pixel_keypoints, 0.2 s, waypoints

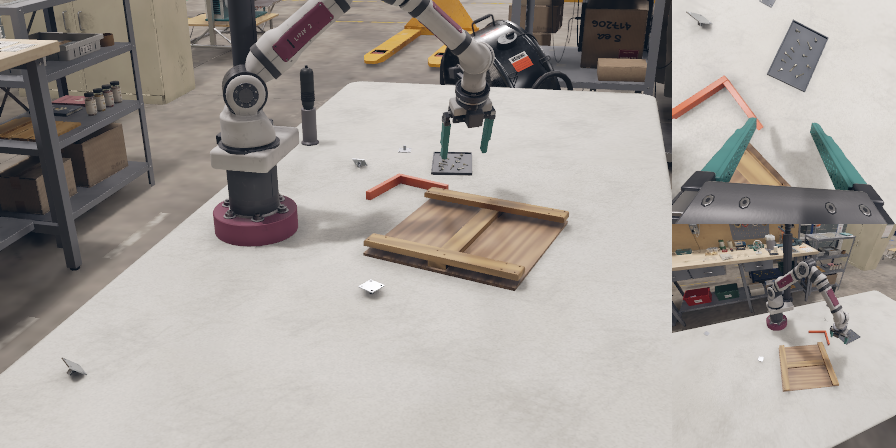R 280 -162 1701, 2 67 74, 98 -16 12, 79. Camera 1419, -4 -91 -41

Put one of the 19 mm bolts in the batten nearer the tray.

R629326528602388532646380526
